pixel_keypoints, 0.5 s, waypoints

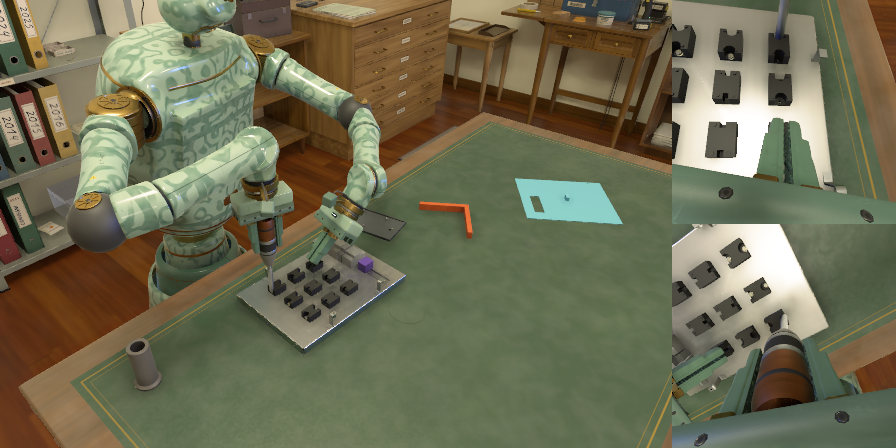R -140 39 1045, 1 83 56, -88 28 -39, 38. L -49 75 1175, -57 82 11, -54 -47 69, 4. Base. Camera 775, -1 -82 -57

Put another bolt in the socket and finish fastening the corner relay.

R423416471440492471417501474 L507481498475542501482552497 B500500500
